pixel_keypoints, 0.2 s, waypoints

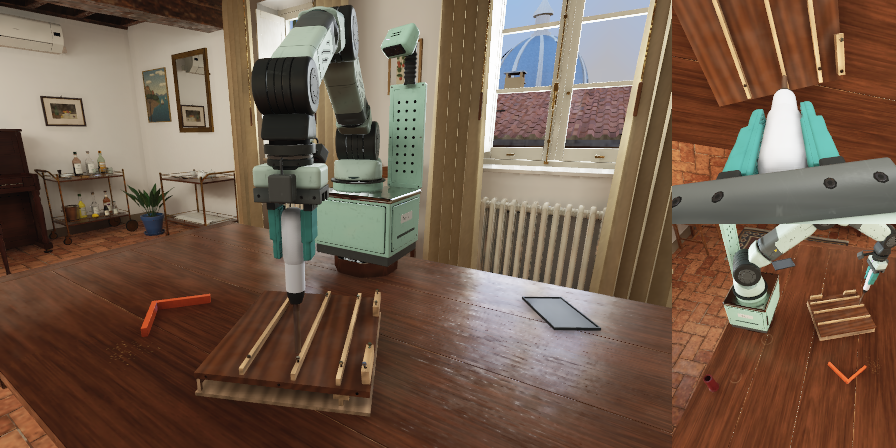R -61 37 531, 1 96 27, 98 5 -21, 34. Camera 406, -1 -97 -24

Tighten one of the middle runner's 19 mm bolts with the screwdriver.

R454418502452539495464540509
